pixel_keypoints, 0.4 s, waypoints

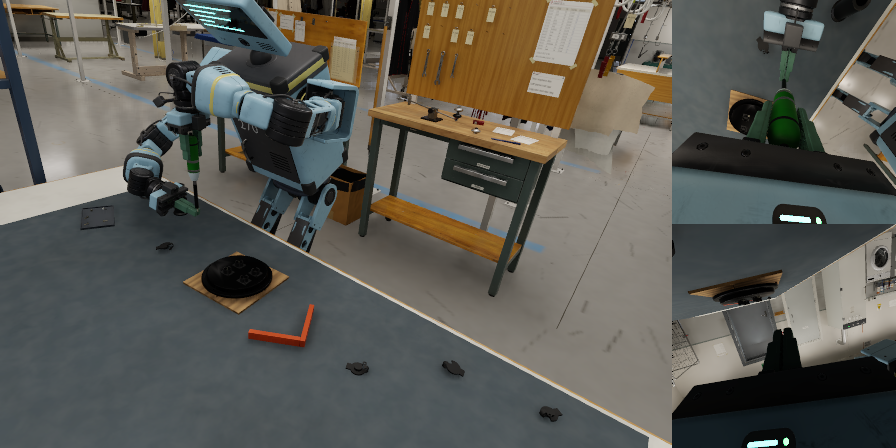R -424 -38 1261, 87 44 -20, 39 -40 83, 2. L -400 -196 1170, -8 87 48, 45 -40 80, 33. Base. Camera 1466, 10 -88 -47

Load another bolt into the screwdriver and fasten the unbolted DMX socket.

R327454500357480503360477497 L354330501360393489354396513 B500500500
